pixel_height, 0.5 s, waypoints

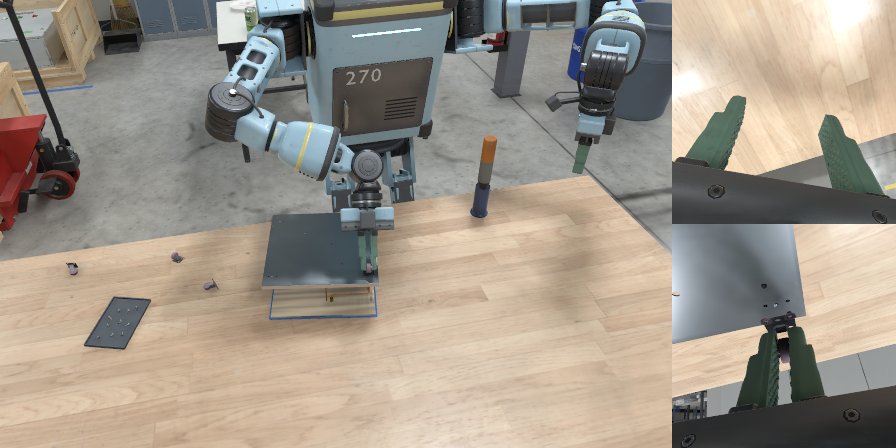R 39 777 838, 0 79 -61, 100 0 0, 10. L 517 645 1016, 0 100 0, 42 0 91, 60. Base. Camera 927, -2 62 78, 100 4 0

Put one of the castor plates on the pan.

R368266143500500500490 L579159281 B500500500
